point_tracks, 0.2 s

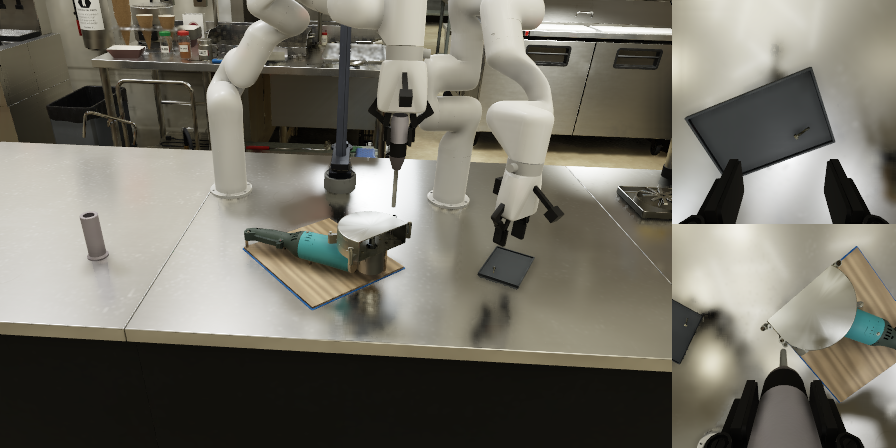R 135 -192 1091, -3 95 31, -100 -4 3, 38. L 400 20 1176, -5 90 43, -80 21 -56, 60. Camera 674, 3 -88 -48
0: (402.0, 74.6, 1.053)
1: (411.7, 133.5, 1.090)
2: (384.7, 132.6, 1.092)
10: (519.6, 182.7, 1.125)
11: (498.0, 235.6, 1.154)
12: (519.3, 227.8, 1.198)

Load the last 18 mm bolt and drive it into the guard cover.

0: (402.0, 74.0, 1.053)
1: (402.8, 132.7, 1.091)
2: (393.4, 132.4, 1.091)
10: (517.7, 184.5, 1.126)
11: (501.2, 239.4, 1.145)
12: (512.2, 228.2, 1.205)
